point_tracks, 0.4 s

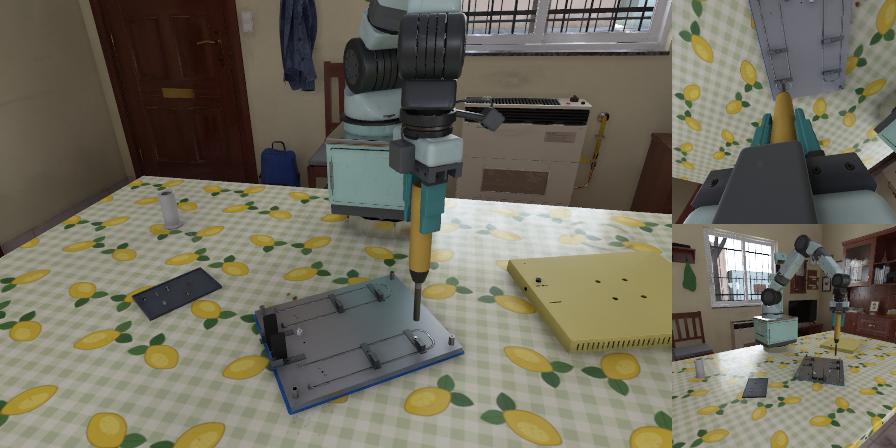R 120 -9 615, 4 88 46, -37 -42 83, 31. Camera 1282, -4 -88 -46
0: (425.6, 132.8, 0.560)
1: (431.2, 224.5, 0.594)
2: (411.5, 209.6, 0.637)

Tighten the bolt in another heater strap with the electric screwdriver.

0: (423.9, 153.4, 0.571)
1: (423.4, 237.0, 0.619)
2: (415.9, 230.9, 0.635)
